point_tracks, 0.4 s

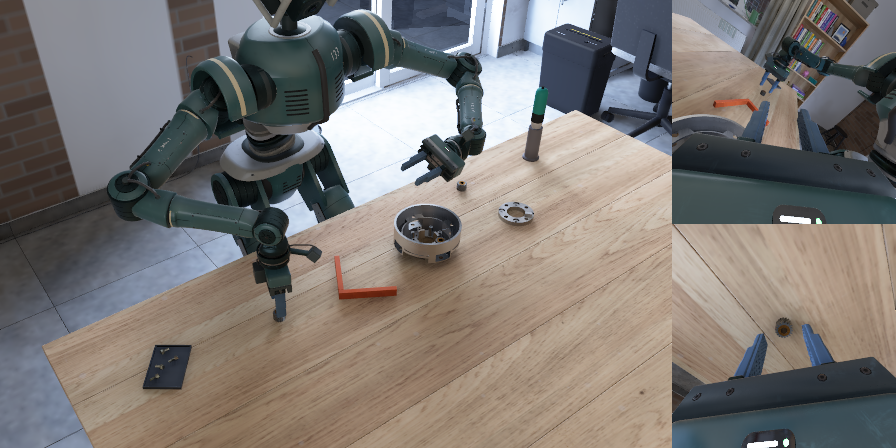R -125 170 1551, 2 79 61, 27 59 -77, 50. L 182 -120 1692, -77 43 -48, -62 -70 36, 40. Base. Camera 1130, -2 -79 -61
0: (273.4, 259.3, 1.478)
1: (274.0, 290.7, 1.578)
2: (280.7, 312.3, 1.525)
10: (447.1, 152.8, 1.749)
11: (403.8, 163.6, 1.702)
12: (420.5, 180.9, 1.681)
base: (0.000, 0.000, 0.000)

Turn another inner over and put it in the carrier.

0: (273.3, 259.1, 1.478)
1: (274.0, 290.5, 1.578)
2: (280.6, 312.2, 1.524)
10: (446.7, 154.5, 1.750)
11: (403.5, 163.9, 1.700)
12: (420.1, 181.2, 1.678)
